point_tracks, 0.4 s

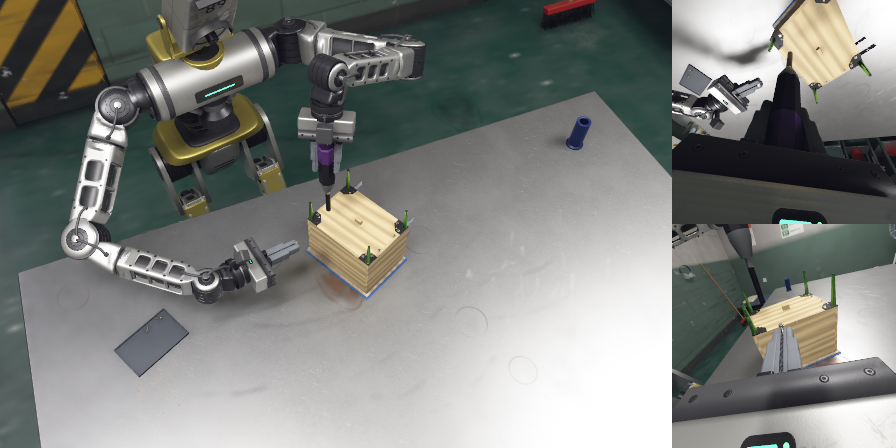R -97 52 1440, 85 -39 36, 53 70 -48, 2. L -21 -122 1340, -2 79 61, 99 9 -8, 34. Base. Camera 2148, -1 -57 -82
0: (243.8, 268.2, 1.396)
1: (289.4, 242.8, 1.445)
2: (294.1, 249.7, 1.435)
10: (326.1, 113.5, 1.266)
11: (337.9, 165.9, 1.338)
12: (312.5, 163.7, 1.342)
base: (0.000, 0.000, 0.000)

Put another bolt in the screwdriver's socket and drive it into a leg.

0: (243.8, 268.4, 1.397)
1: (289.6, 243.2, 1.445)
2: (293.9, 249.5, 1.435)
10: (328.7, 135.5, 1.213)
11: (338.5, 188.7, 1.284)
12: (317.0, 186.8, 1.288)
